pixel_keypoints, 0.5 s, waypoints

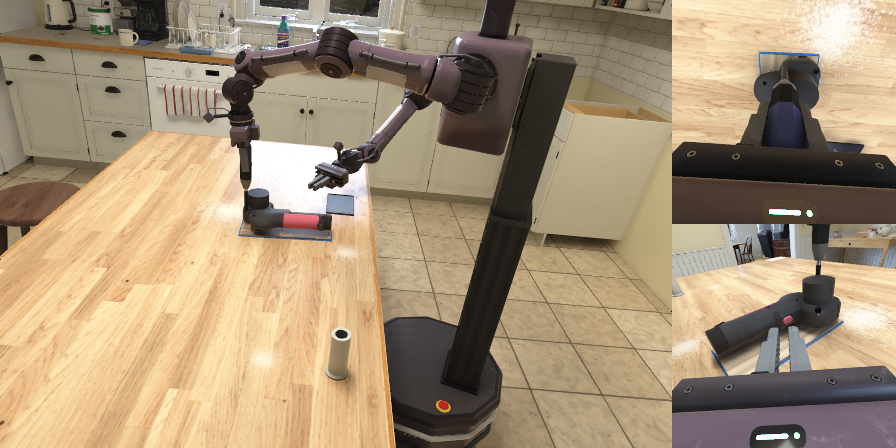R -72 -123 1512, -60 46 -66, -80 -35 48, 10. L -256 -170 1337, 2 88 48, 1 -48 88, 32. Base. Camera 725, 9 -87 -48

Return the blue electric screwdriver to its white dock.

R499421500482445499473440502 L406356504411415493410419514 B500500500
